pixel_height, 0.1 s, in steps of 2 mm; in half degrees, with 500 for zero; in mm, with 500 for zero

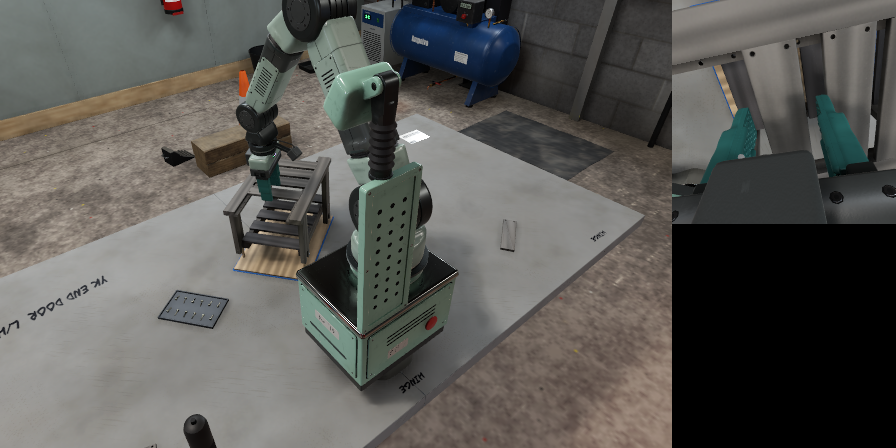R -183 669 1014, 3 100 9, 23 -10 97, 54. Camera 1644, -1 61 79, 100 2 0

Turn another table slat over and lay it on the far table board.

R271186489505500499500
